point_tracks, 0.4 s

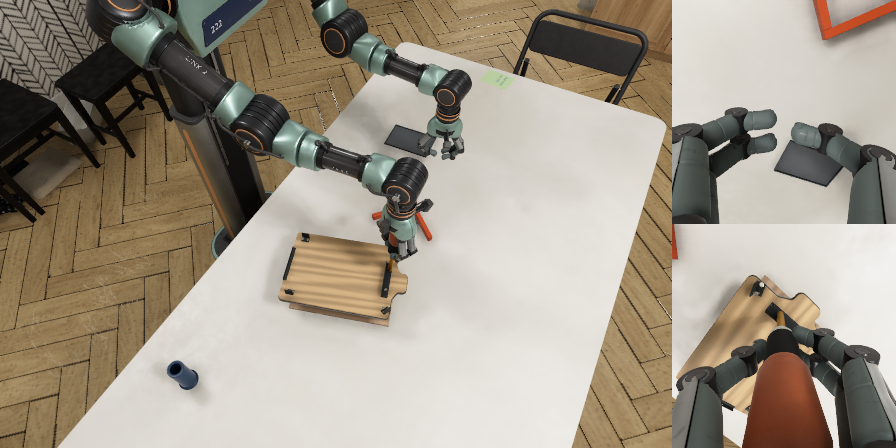R 134 56 1022, 2 58 82, 54 68 -49, 18, tips 0 -22 144, 12 15 146, -12 12 146. L 291 -193 1254, 5 55 83, -99 -7 11, 11, tips 0 15 130, 12 -14 131, -12 -13 131. Base. Camera 1088, -5 -56 -83
0: (398.3, 216.8, 0.924)
1: (388.3, 241.6, 1.031)
2: (398.3, 253.3, 1.012)
3: (0.000, -0.022, 0.144)
4: (0.012, 0.015, 0.146)
5: (-0.012, 0.012, 0.146)
10: (444.4, 123.4, 1.154)
11: (432.2, 154.4, 1.256)
12: (443.3, 155.0, 1.252)
13: (0.000, 0.015, 0.130)
14: (0.012, -0.014, 0.131)
15: (-0.012, -0.013, 0.131)
base: (0.000, 0.000, 0.000)

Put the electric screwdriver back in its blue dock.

0: (398.1, 215.1, 0.918)
1: (389.9, 242.5, 1.022)
2: (396.1, 249.6, 1.011)
3: (0.000, 0.009, 0.129)
4: (0.012, -0.011, 0.132)
5: (-0.012, -0.012, 0.134)
10: (444.2, 123.4, 1.154)
11: (431.9, 154.4, 1.256)
12: (443.3, 155.0, 1.253)
13: (0.000, 0.014, 0.129)
14: (0.012, -0.015, 0.131)
15: (-0.012, -0.013, 0.130)
